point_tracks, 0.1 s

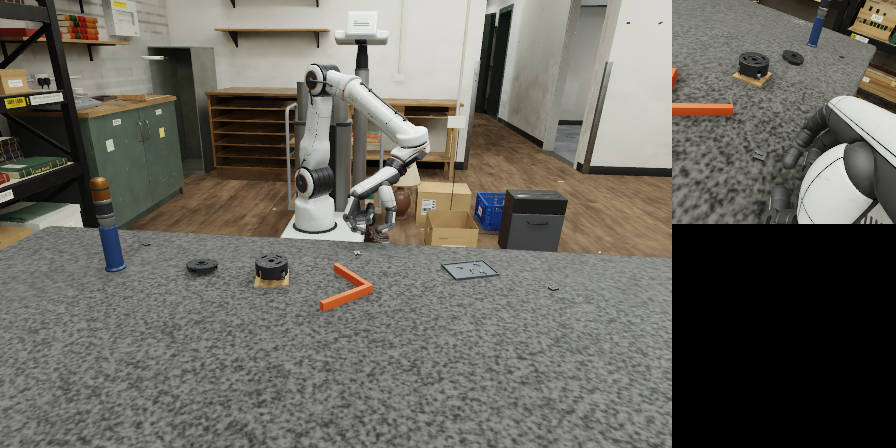R 94 31 1166, 3 100 -1, -99 2 -12, 11, tips 24 43 155, 25 90 157, 9 62 105, -14 57 94, -30 55 84. Base. Camera 487, 1 -93 -36
0: (368.4, 190.0, 1.168)
1: (375.3, 234.1, 1.168)
2: (363.9, 234.4, 1.165)
3: (0.024, 0.043, 0.155)
4: (0.025, 0.090, 0.157)
5: (0.009, 0.062, 0.105)
6: (-0.014, 0.057, 0.094)
7: (-0.030, 0.055, 0.084)
base: (0.000, 0.000, 0.000)

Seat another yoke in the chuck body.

0: (357.8, 195.4, 1.168)
1: (365.1, 239.5, 1.157)
2: (353.5, 239.7, 1.152)
3: (0.024, 0.044, 0.155)
7: (-0.030, 0.056, 0.084)
